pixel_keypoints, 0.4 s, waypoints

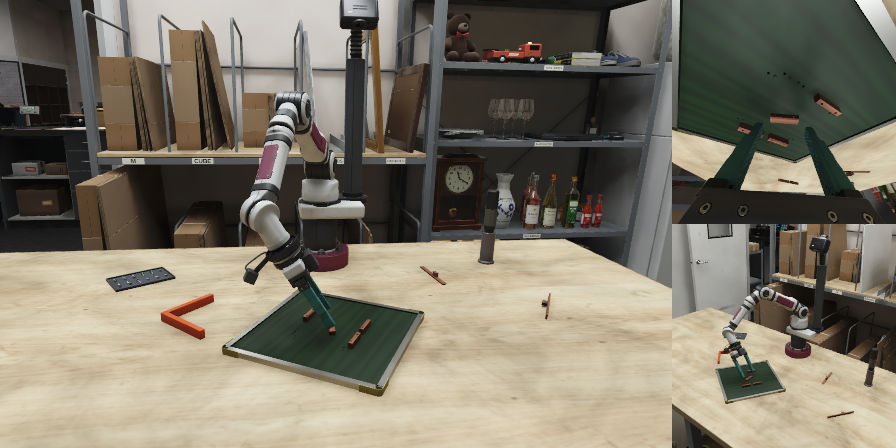R -19 179 910, 50 81 32, -14 -28 95, 61. Camera 1212, 2 -97 -25

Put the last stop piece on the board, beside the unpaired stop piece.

R449570507490647500486620501
